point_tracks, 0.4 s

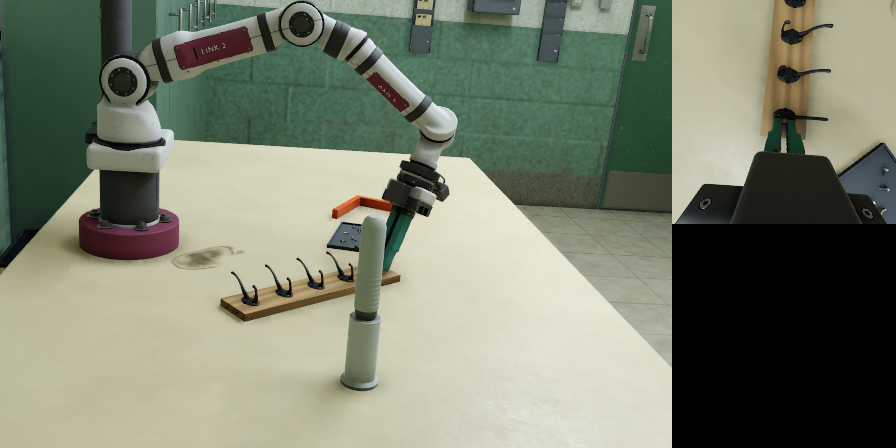R 77 64 1343, -38 92 1, -64 -28 71, 6. Camera 1252, 8 -95 -31
0: (408.5, 195.1, 1.341)
1: (386.4, 263.5, 1.333)
2: (375.7, 258.7, 1.352)

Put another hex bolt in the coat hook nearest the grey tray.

0: (408.4, 195.2, 1.341)
1: (389.4, 265.1, 1.328)
2: (372.6, 257.5, 1.357)
